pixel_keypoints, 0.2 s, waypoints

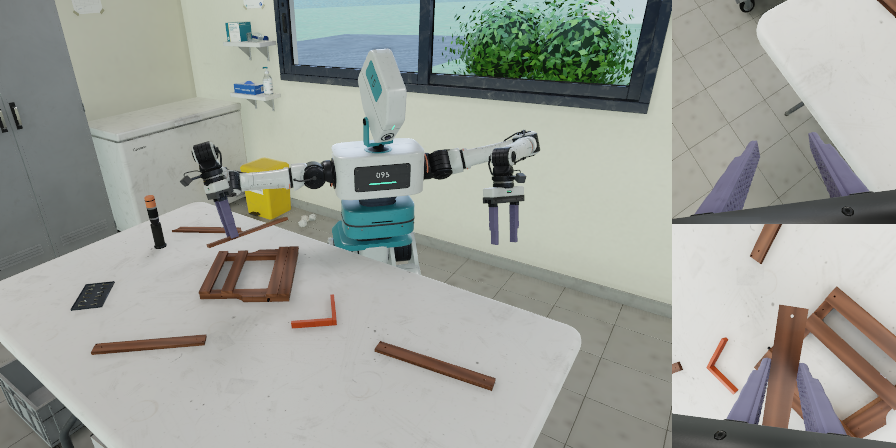R -324 29 1489, 28 95 16, -45 -2 89, 35. L 533 49 1515, 5 99 10, -91 9 -41, 67. Base. Camera 875, -4 -90 -44

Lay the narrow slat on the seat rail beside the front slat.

R380463509394517516390516506 L665465501657525501676520502 B500500500
